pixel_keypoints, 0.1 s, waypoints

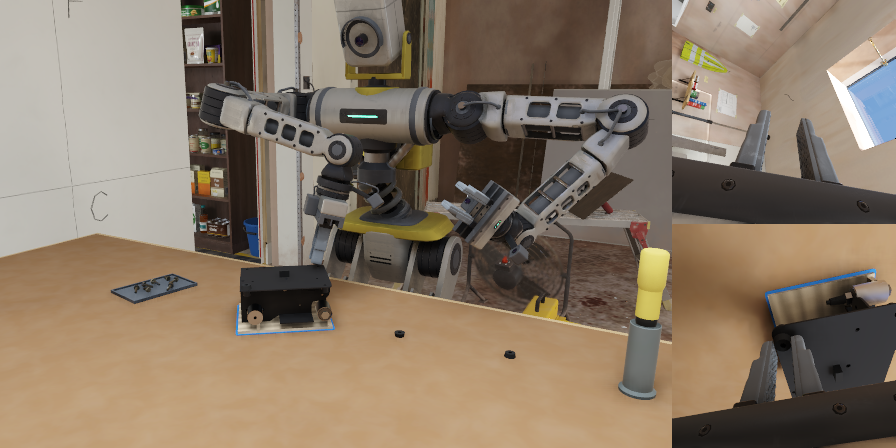R -38 61 1116, -25 95 19, 17 23 -96, 16. L 202 -44 965, -68 -29 -67, 57 -78 -24, 28. Base. Camera 418, 0 -97 -23

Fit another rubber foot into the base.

R495460501478546498481552503 L653492501627443500609476500 B500500500
